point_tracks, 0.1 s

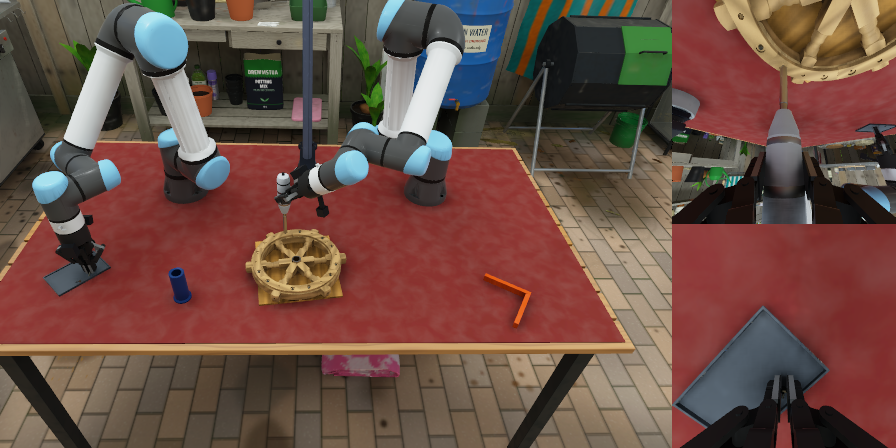R -695 116 1314, -2 75 66, 100 -2 5, 6. L -141 -83 1325, -66 19 73, -56 52 -65, 37. Camera 1001, 4 -76 -65
0: (72.4, 232.8, 1.235)
1: (82.8, 264.4, 1.313)
2: (92.2, 264.2, 1.314)
10: (311.5, 182.8, 1.238)
11: (278.6, 198.4, 1.306)
12: (291.3, 188.8, 1.343)

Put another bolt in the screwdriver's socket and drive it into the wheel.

0: (72.5, 233.1, 1.235)
1: (84.1, 264.7, 1.314)
2: (91.4, 264.4, 1.315)
10: (311.4, 183.8, 1.241)
11: (279.8, 198.8, 1.312)
12: (290.3, 190.8, 1.343)
